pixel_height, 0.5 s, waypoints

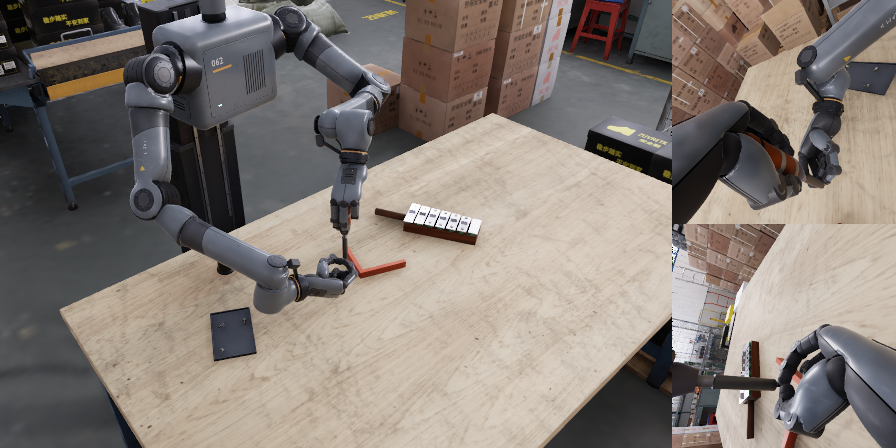R 14 899 1073, 38 -8 92, 83 48 -30, 0, tips 17 41 107, 24 52 107, 6 45 64, -14 43 56. L 13 775 1068, 4 100 5, 21 -6 98, 21, tips 17 -27 124, 25 -64 124, 6 -65 124, -14 -43 56. Base. Camera 991, 0 59 81, 100 1 0

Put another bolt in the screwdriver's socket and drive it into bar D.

R343259092500500500500t501503498i500497498m500500500 L343219216500512501485t504467487i499514495m500517492r500500500 B500500500
